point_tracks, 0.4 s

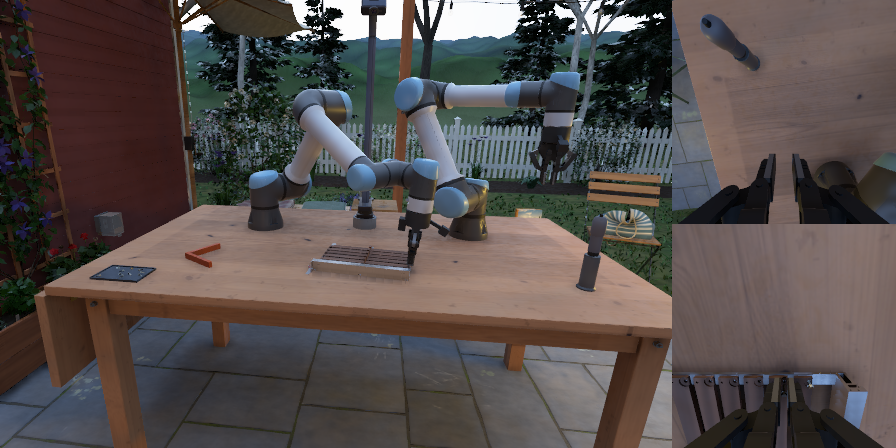R 232 101 1160, -10 95 30, -24 27 -93, 6. L 657 -148 1163, -1 96 29, -97 -8 23, 18. Camera 470, 1 -96 -28
0: (416.6, 218.7, 1.125)
1: (410.5, 254.3, 1.173)
2: (410.1, 257.3, 1.148)
10: (554.4, 135.3, 1.129)
11: (540.8, 174.8, 1.168)
12: (554.3, 175.4, 1.159)

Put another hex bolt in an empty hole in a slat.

0: (416.4, 219.5, 1.124)
1: (410.4, 255.0, 1.173)
2: (410.0, 258.0, 1.149)
10: (554.3, 135.3, 1.128)
11: (540.8, 174.8, 1.168)
12: (554.2, 175.4, 1.159)
